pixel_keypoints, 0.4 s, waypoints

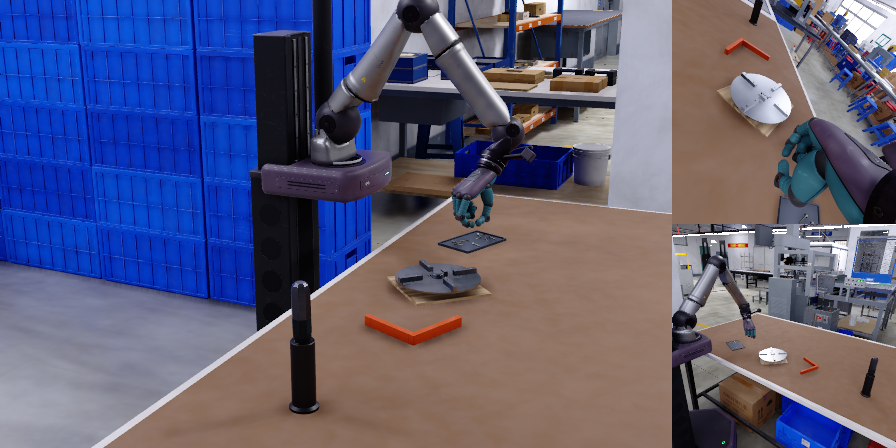R 318 10 2041, 4 98 22, -86 15 -48, 0, tips 17 37 106, 19 57 108, 6 43 74, -10 40 66, -21 39 60. Base. Camera 682, -1 -96 -29

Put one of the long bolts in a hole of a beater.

R634436544639509544633511543t500500500i499500500m500500500r500500500l500500500 B500500500
